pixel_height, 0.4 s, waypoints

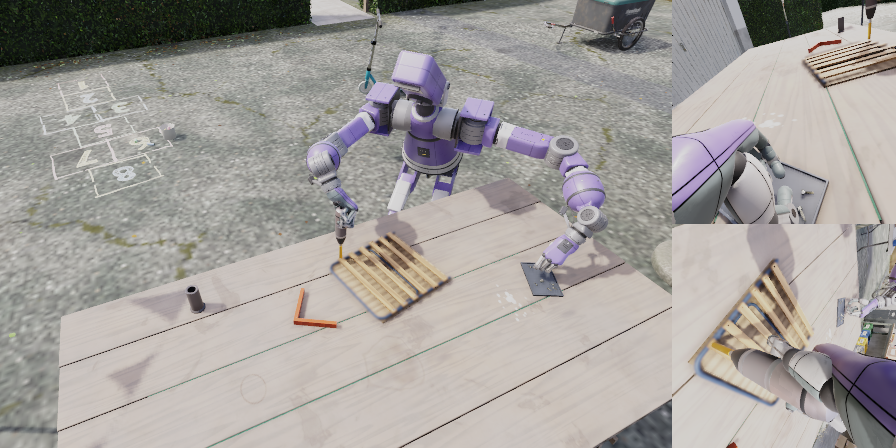R 3 876 998, -17 64 -75, 90 40 14, 0, tips 70 93 79, 21 41 87, 5 39 75, -13 43 48. L 672 1032 1001, -22 95 22, 70 0 71, 4, tips 18 -33 107, 18 -61 108, 7 -43 74, -10 -40 66. Base. Camera 1063, -1 64 76, 100 1 0

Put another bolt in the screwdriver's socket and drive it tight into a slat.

R339231187500500500500t495502502i500497494m500502494r500502498 L537264031500500500499t500500500i500500500m500500499r500500500 B500500500
